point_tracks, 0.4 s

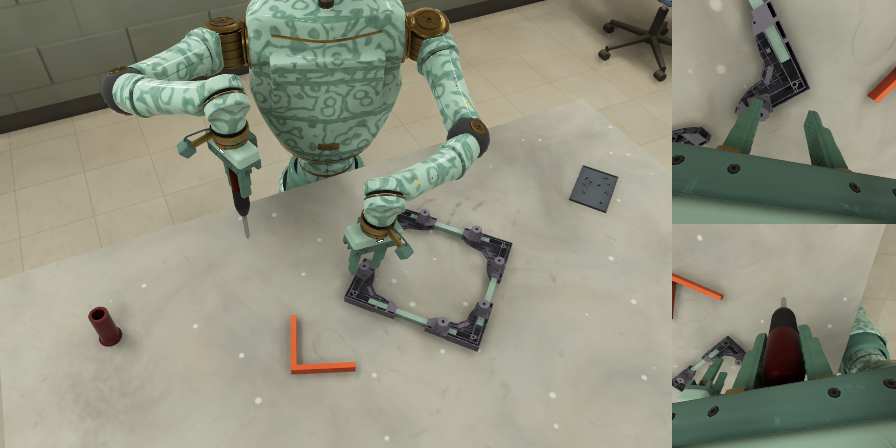R -192 -77 1137, 0 66 75, -66 -57 50, 32. L 62 88 1235, -15 67 73, -90 22 -38, 46. Base. Camera 1086, 0 -66 -75
0: (230.3, 138.1, 1.047)
1: (246.2, 191.5, 1.124)
2: (231.3, 177.7, 1.150)
10: (374.5, 226.9, 1.148)
11: (349.9, 267.8, 1.222)
12: (377.0, 260.2, 1.247)
base: (0.000, 0.000, 0.000)

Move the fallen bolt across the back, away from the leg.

0: (230.2, 137.7, 1.046)
1: (241.5, 186.8, 1.132)
2: (235.8, 181.5, 1.142)
10: (371.2, 232.0, 1.147)
11: (351.9, 264.4, 1.242)
12: (381.8, 271.4, 1.232)
